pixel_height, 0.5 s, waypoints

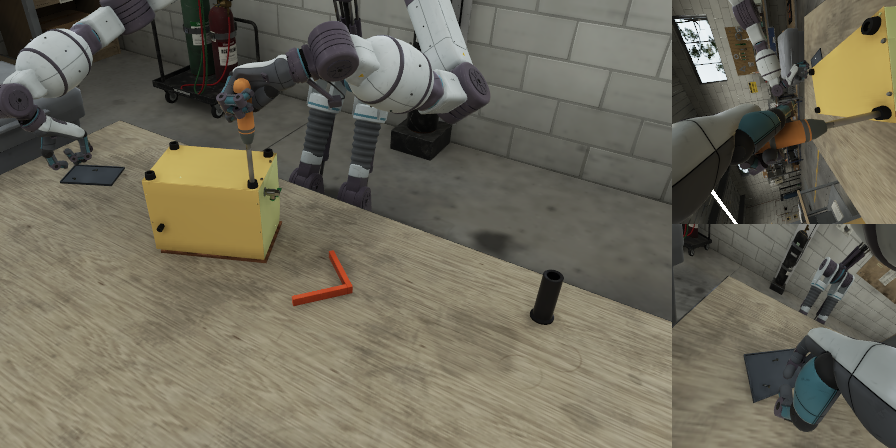R -718 804 1380, -5 100 -5, 75 7 66, 3, tips 24 41 133, 27 75 135, 9 54 93. L -219 487 1006, -61 46 -64, 74 4 -67, 0, tips 85 -117 98, 31 -39 87, 7 -40 73. Base. Camera 856, 0 58 81, 100 0 0

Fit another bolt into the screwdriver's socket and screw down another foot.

R071166051500500500501t500500501i500500500m500500500 L218122369t498500501i500500494m500495496 B500500500
